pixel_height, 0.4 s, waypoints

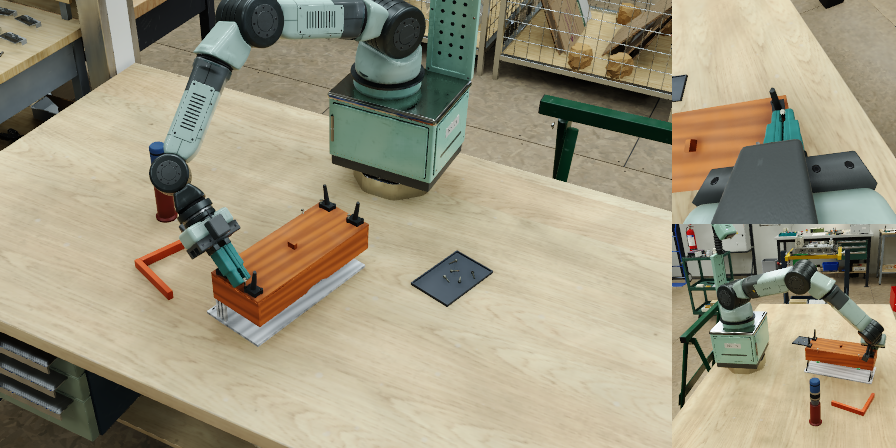R -174 1099 1283, 56 66 -50, -66 -2 -75, 6. Camera 1239, 0 61 80, 100 0 0

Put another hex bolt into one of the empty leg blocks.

R239278140500500500494
